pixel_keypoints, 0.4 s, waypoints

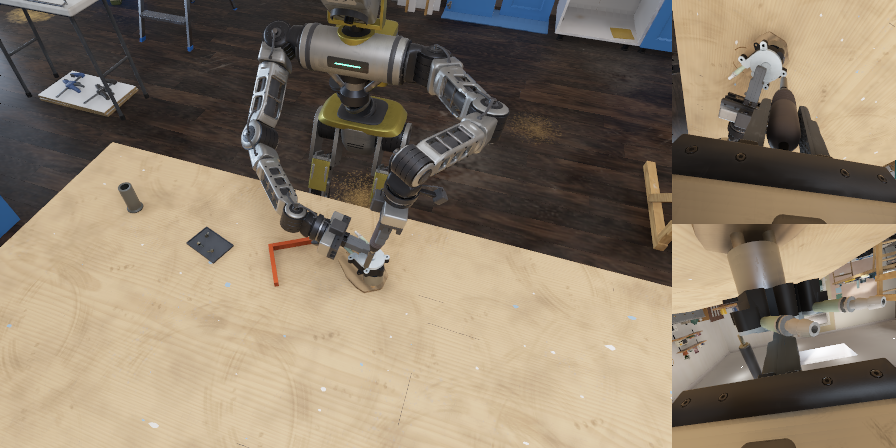R 84 65 1110, 92 39 -2, 32 -72 61, 0. L 100 19 969, -18 60 78, -17 76 -62, 32. Base. Camera 1002, -1 -65 -76

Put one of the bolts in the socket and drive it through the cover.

R489511503530544505533535505 L562462506544526509546504502
